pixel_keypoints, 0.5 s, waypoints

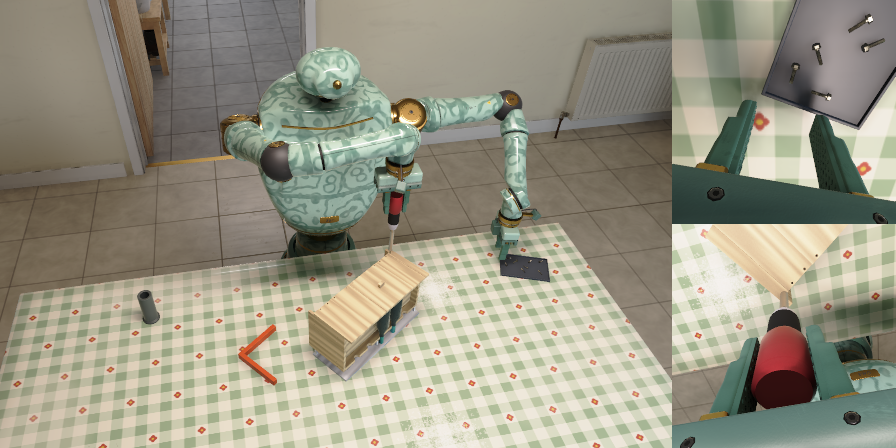R 152 -42 1509, -1 75 67, -98 12 -15, 36. L 516 82 1832, -1 74 67, -2 67 -74, 44. Base. Camera 1318, 1 -74 -67

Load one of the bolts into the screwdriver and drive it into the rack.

R561421503561476501553477505 L670495500 B500500500
